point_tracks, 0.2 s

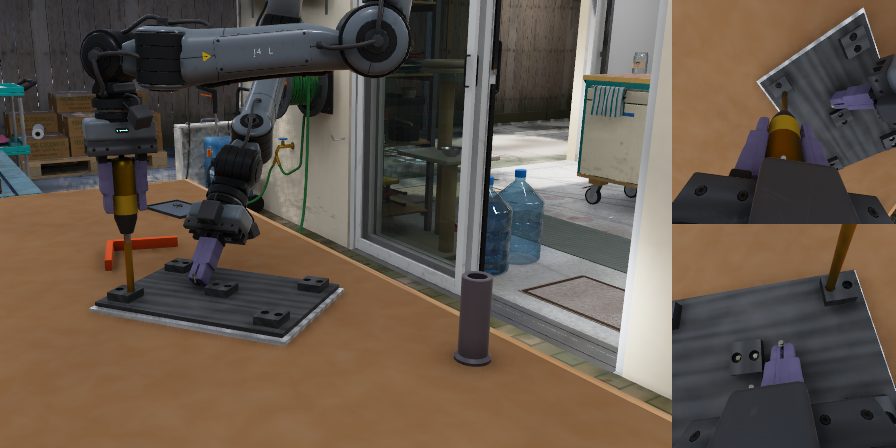R -216 82 1115, -23 86 -45, -94 -9 32, 2. L -308 -31 1026, 0 97 24, 91 -10 41, 35. Base. Camera 400, 1 -97 -26
0: (221.8, 210.1, 1.169)
1: (204.9, 275.6, 1.111)
2: (192.8, 274.1, 1.118)
10: (117.8, 118.8, 0.997)
11: (143.3, 199.8, 1.037)
12: (104.2, 203.2, 1.015)
base: (0.000, 0.000, 0.000)

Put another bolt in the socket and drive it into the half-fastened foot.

0: (222.3, 211.1, 1.169)
1: (205.2, 276.7, 1.113)
2: (193.9, 275.2, 1.119)
10: (117.1, 109.6, 0.993)
11: (139.3, 191.5, 1.032)
12: (107.0, 194.2, 1.013)
